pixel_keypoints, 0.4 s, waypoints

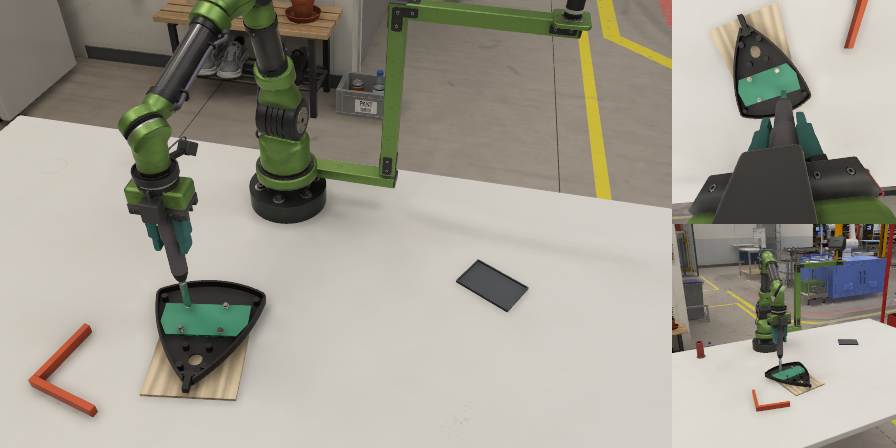R -269 29 1004, 0 75 66, -98 -12 13, 35. Camera 878, 0 -74 -67

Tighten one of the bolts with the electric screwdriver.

R324444504344529508332527503
